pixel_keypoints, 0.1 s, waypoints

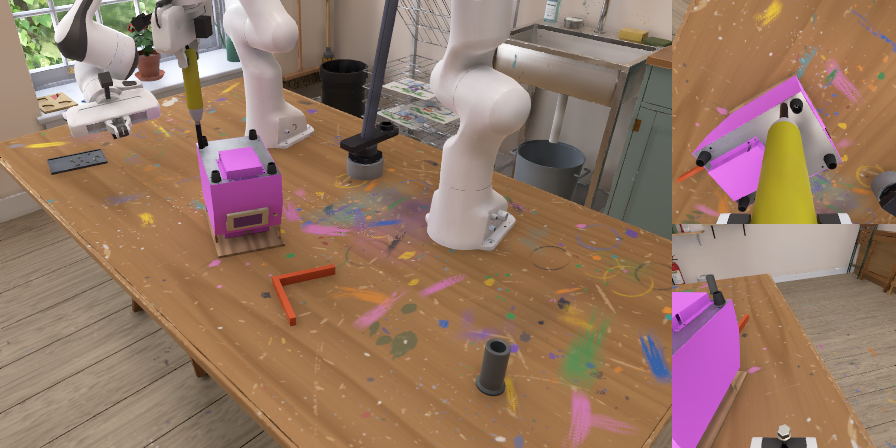R -475 -207 1283, 50 66 -56, -86 32 -39, 2. L -300 -338 1173, 1 85 53, 21 -52 83, 34. Camera 735, 0 -84 -54

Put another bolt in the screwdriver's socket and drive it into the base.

R277320491299356487285360484 L344162502355252490351256514
